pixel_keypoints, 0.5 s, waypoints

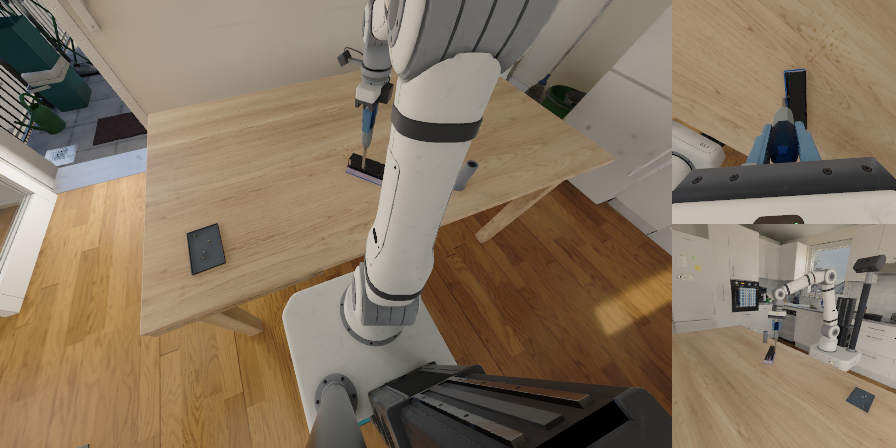R 93 -282 649, 1 51 86, 47 -76 45, 29. Base. Camera 1406, 0 -51 -86

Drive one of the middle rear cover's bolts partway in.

R537292522530359529532353509 B500500500
